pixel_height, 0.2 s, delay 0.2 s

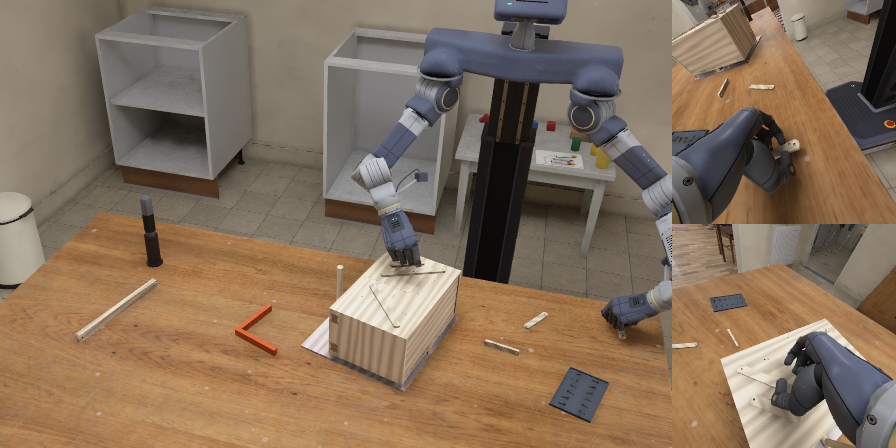R 219 1023 1458, 37 92 12, 14 7 -99, 12, tips 17 28 106, 17 66 108, 7 44 74, -10 40 66, -22 39 59. L 765 1217 1455, 4 96 27, 99 0 -15, 4, tips 18 -33 107, 19 -58 109, 6 -45 63, -10 -43 56, -22 -41 51. Base. Camera 1230, 1 53 85, 100 -2 0

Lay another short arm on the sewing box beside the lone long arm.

R423255223501507478501t500500500i500500500m500500500r500500500l500500500 L606309064504481500496t501490495i502511494m500500500r500500500l501501500 B500500500
